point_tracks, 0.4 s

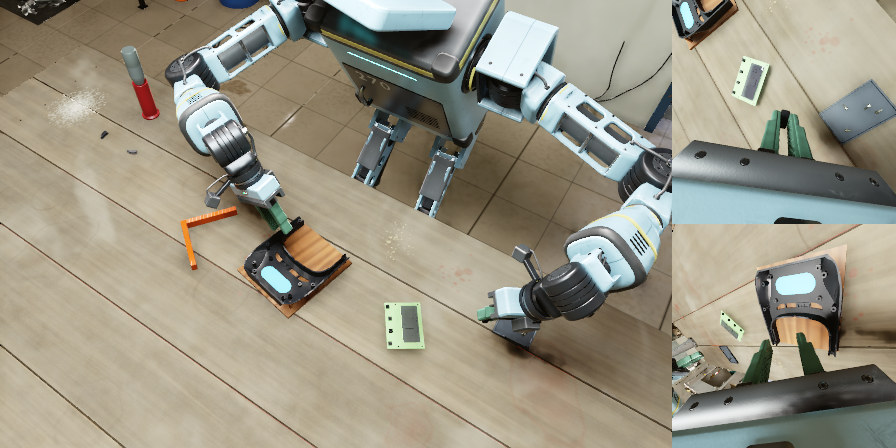R -117 3 1162, 43 74 52, -63 -16 76, 35. L 285 170 1049, -40 32 86, 92 10 39, 11. Base. Camera 1062, -1 -60 -80
0: (249.4, 179.1, 1.100)
1: (286.2, 226.5, 1.141)
2: (271.5, 222.2, 1.182)
10: (532.0, 301.2, 0.945)
11: (493.8, 314.0, 1.055)
12: (480.2, 313.3, 1.043)
base: (0.000, 0.000, 0.000)

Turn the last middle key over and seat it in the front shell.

0: (236.8, 164.7, 1.103)
1: (281.5, 208.8, 1.117)
2: (269.2, 210.9, 1.166)
10: (497.1, 280.2, 0.952)
11: (451.8, 284.2, 1.058)
12: (440.9, 285.7, 1.042)
